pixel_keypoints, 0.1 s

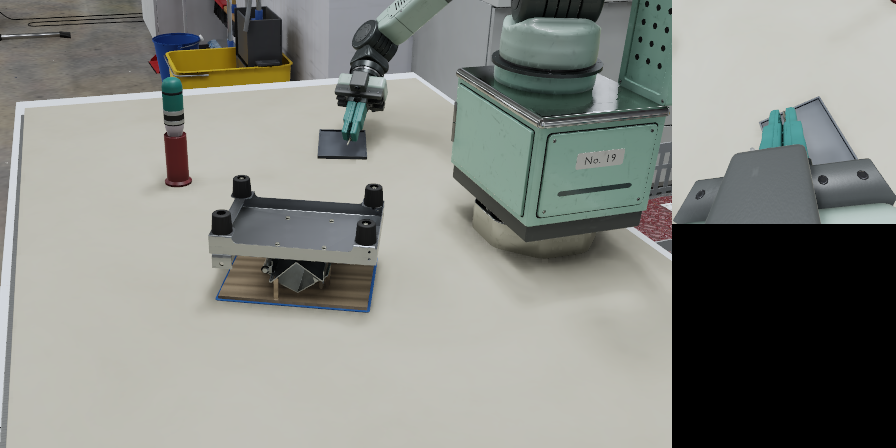R 28 -178 1575, -24 87 -44, -96 -14 24, 6. Camera 591, 2 -89 -45

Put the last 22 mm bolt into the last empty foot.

R519270473509349479499347478
